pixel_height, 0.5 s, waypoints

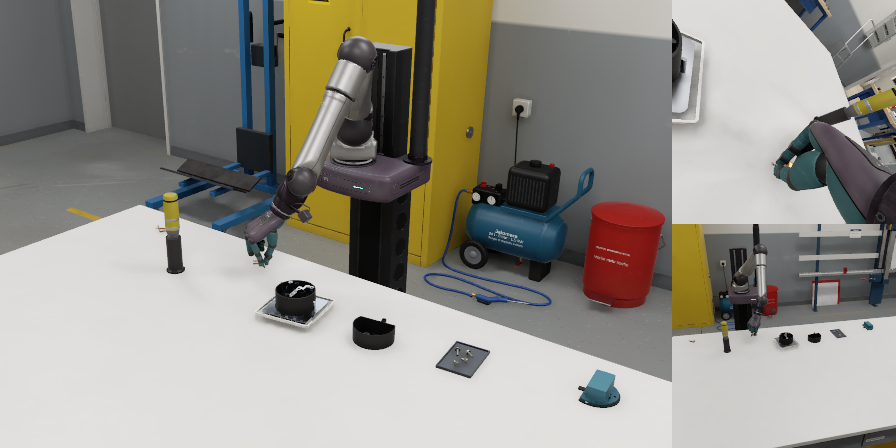R -179 843 1771, -1 98 18, -92 6 -39, 0, tips 15 39 125, 17 50 125, 7 44 66, -10 41 59, -22 40 54. Base. Camera 880, 1 38 92, 100 -1 0

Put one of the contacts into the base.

R261230121t501507498i501496498m500500501r500500500l501500501 B501502500
